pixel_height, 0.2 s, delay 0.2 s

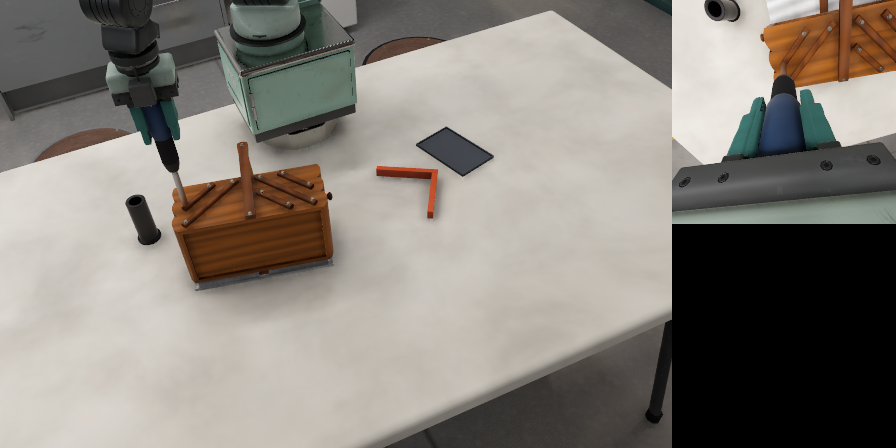R -327 596 829, 0 100 0, 98 0 17, 34. Camera 920, -5 70 71, 100 8 0

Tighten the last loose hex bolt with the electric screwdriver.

R161133320499500500467
